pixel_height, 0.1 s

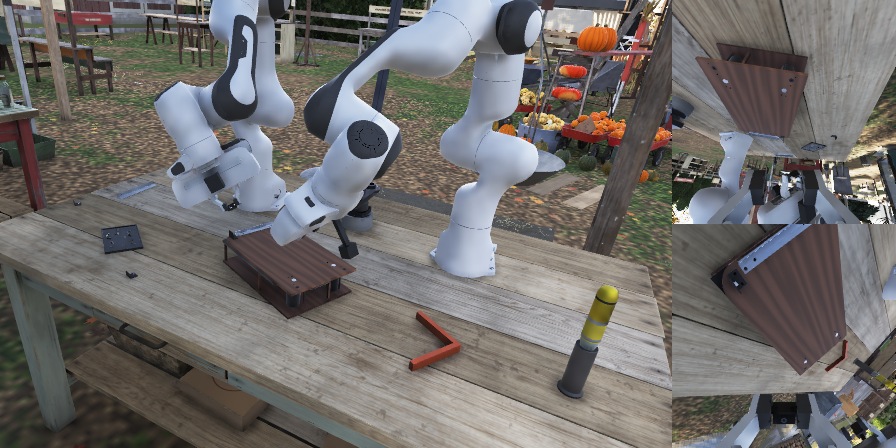R -214 442 997, 49 86 -10, 86 -47 17, 19. L -24 415 831, -31 82 48, -70 14 -70, 29. Camera 648, 3 43 90, 100 -8 0

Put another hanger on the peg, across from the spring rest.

R243201218479480498481 L294221236533492512500
